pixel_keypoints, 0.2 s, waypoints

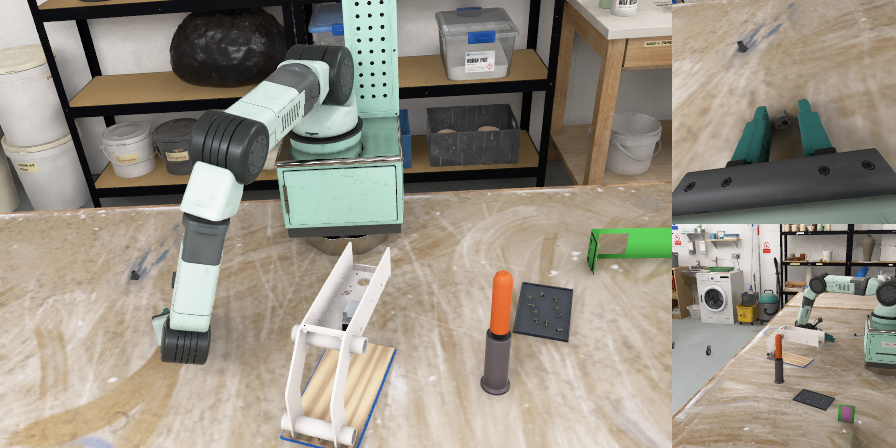R -309 175 1266, -28 -8 96, 93 -25 26, 34. Camera 1579, -8 -84 -54

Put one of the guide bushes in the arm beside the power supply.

R346652500339633503349629497
